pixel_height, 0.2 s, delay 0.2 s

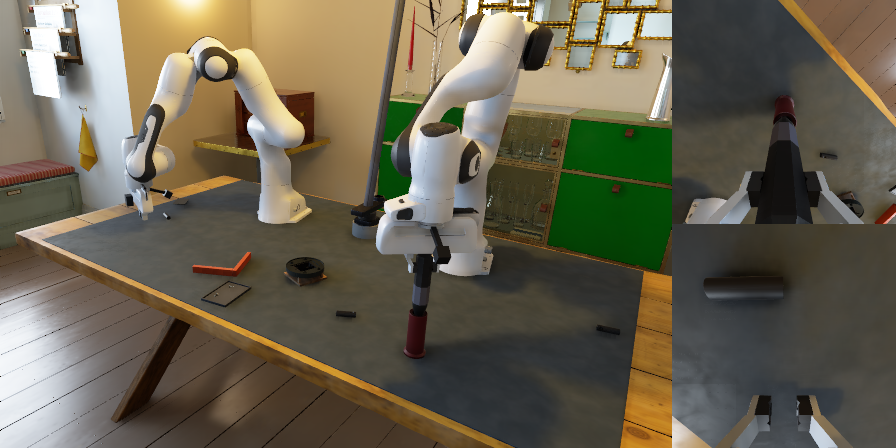R -680 600 1639, 0 100 0, 54 0 -84, 20. L 191 424 894, -1 100 0, -99 -1 -12, 32. Camera 633, 1 35 94, 100 -3 0

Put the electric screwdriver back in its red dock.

R142214033 L423267205501500500469
